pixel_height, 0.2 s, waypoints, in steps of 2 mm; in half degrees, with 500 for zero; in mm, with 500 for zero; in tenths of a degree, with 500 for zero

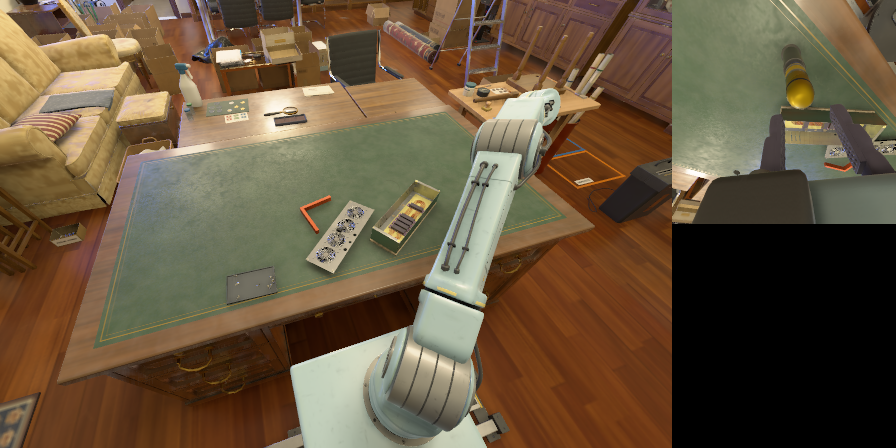R 506 529 667, -1 100 -1, -37 -1 -93, 44. Base. Camera 1524, 0 76 65, 100 0 0

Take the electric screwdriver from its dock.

R500169498500500500500 B500500500
